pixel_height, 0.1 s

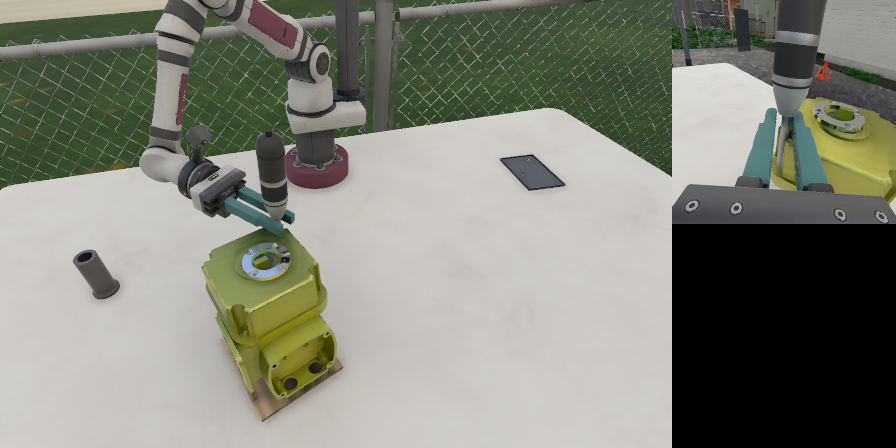R -94 354 420, 85 14 -51, -52 0 -86, 16. Camera 561, -2 65 76, 100 4 0

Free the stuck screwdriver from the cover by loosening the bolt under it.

R279221206500517500500
